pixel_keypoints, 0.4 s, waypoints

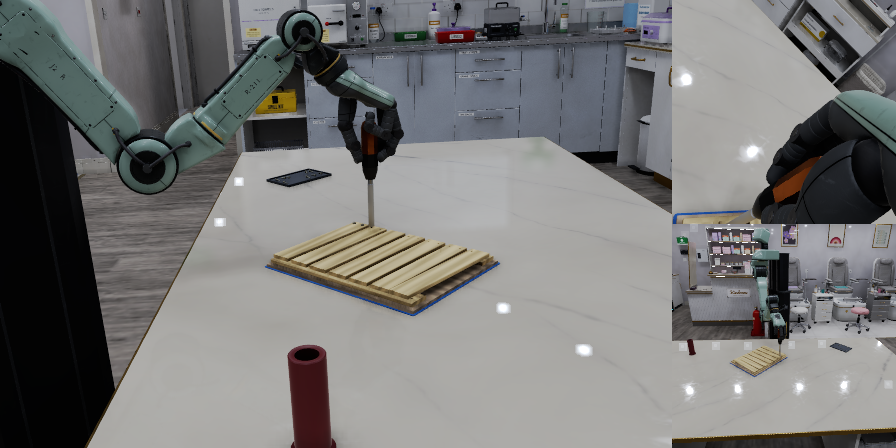R 62 -135 1262, 5 95 31, 96 -14 25, 19, tips 19 37 148, 30 72 149, 8 77 149, -14 51 67. Base. Camera 445, -5 -95 -32

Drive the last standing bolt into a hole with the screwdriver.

R529301501526397502537396499t503538484i498484494m500478490 B500500500
